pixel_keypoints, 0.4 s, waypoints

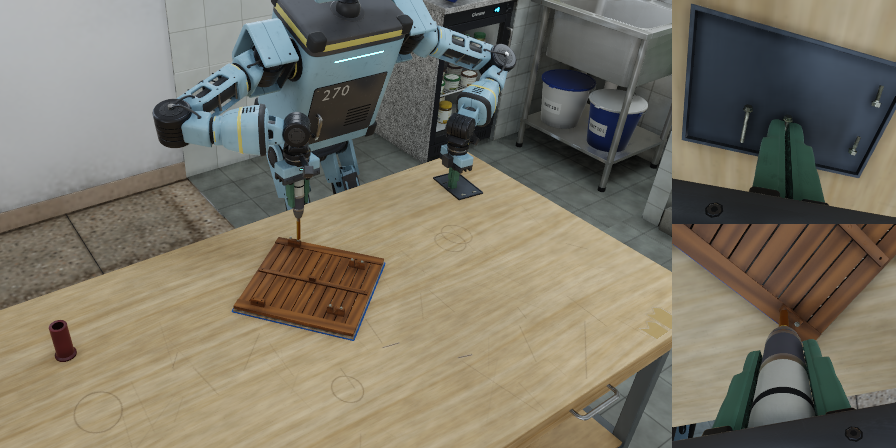R -102 -64 1791, -2 83 56, -82 31 -48, 31. L 379 -130 2180, -2 82 57, 48 51 -71, 2. Base. Camera 1143, 3 -82 -57

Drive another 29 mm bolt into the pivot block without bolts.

R461400498465458494458461502 L619390500616440502614438499
